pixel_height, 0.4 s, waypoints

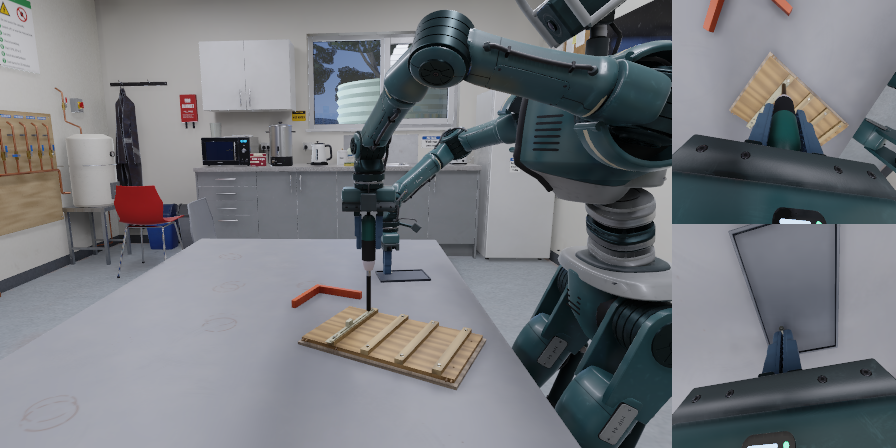R 150 388 1267, -1 100 0, 10 0 -100, 2. L 69 221 920, 1 100 1, 100 0 -7, 30. Base. Camera 404, 0 19 98, 100 1 0

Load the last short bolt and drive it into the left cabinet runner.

R386269016500500500499 L368241184500500501470 B500500500
